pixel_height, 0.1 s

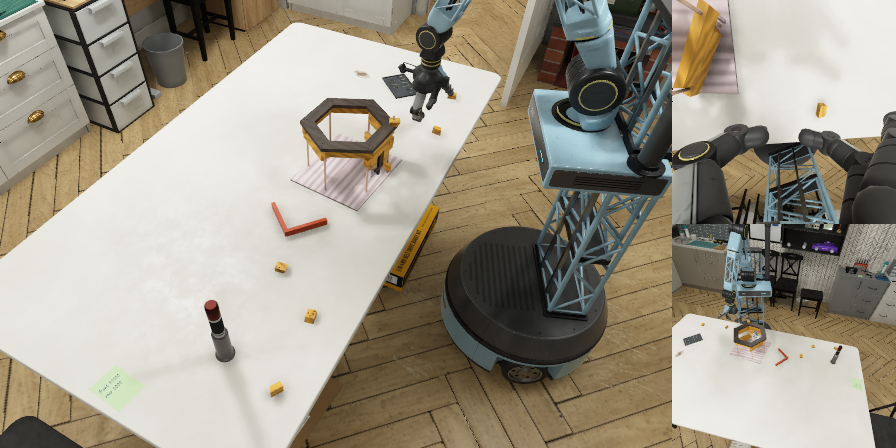R 291 1013 1436, 3 100 3, 55 -5 83, 36, tips 0 -31 158, 30 125 157, 0 28 160, -30 125 157. Base. Camera 1154, 0 73 68, 100 0 0

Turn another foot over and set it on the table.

R422112132501502500501t500500500i500500500m500499500r500500500 B500500500
